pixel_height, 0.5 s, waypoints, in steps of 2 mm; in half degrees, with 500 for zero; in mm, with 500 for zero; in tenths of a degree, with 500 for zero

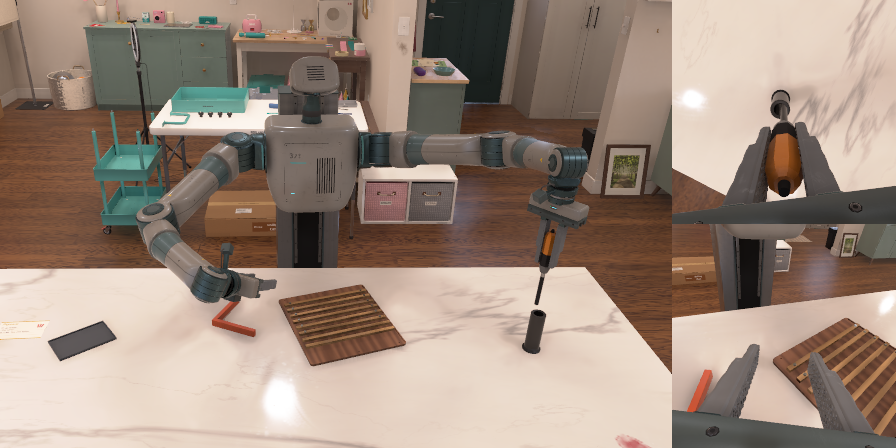R -178 874 1373, 36 47 81, 91 0 -41, 56. L 544 739 1288, -1 100 1, -69 -1 72, 27. Base. Camera 1775, 1 45 89, 100 -3 0

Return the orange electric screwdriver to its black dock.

R261280451499500500500 L549262514499498499490 B500500500
